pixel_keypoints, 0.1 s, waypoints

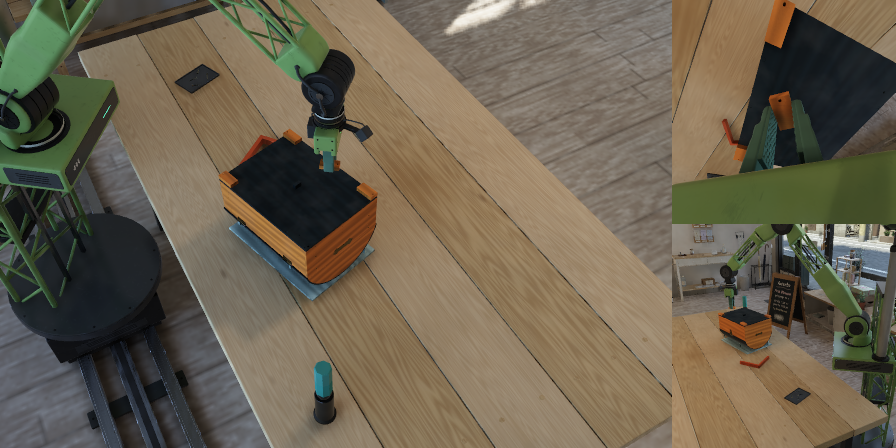R -13 -128 1550, 1 64 77, -16 76 -63, 21. Base. Camera 1368, -1 -63 -77

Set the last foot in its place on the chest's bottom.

R492353500494408496493418504 B496505490
